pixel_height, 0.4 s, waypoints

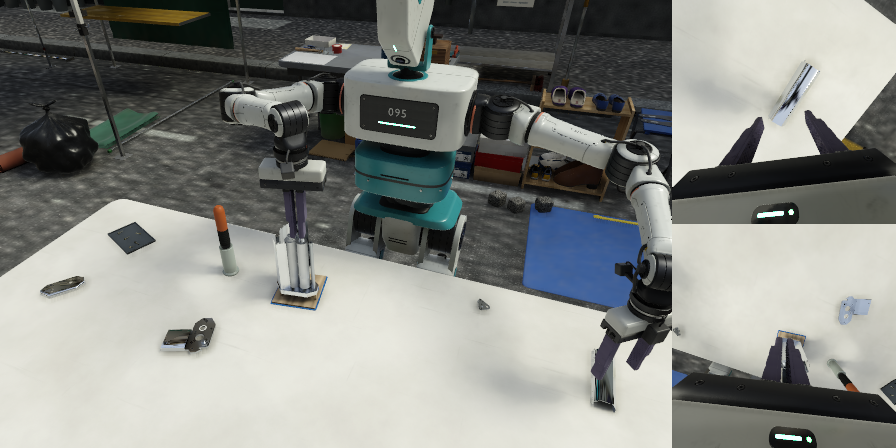R -96 592 812, 0 100 -1, -99 0 14, 8. L 562 798 601, 0 100 0, 97 0 26, 77. Base. Camera 887, -1 58 82, 100 2 0

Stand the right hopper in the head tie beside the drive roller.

R297230295500500500501 L616378089500532500436 B500500500
